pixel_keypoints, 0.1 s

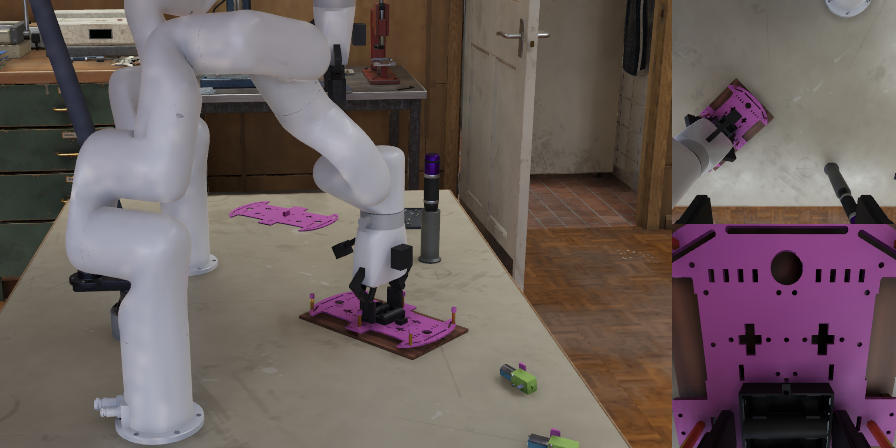R 80 142 1766, 1 95 31, 68 -23 70, 65. L -3 -243 1824, 0 95 30, -8 -30 95, 89. Camera 709, 0 -95 -30

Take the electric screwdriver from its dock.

R545518499528625499559604499 L497199500
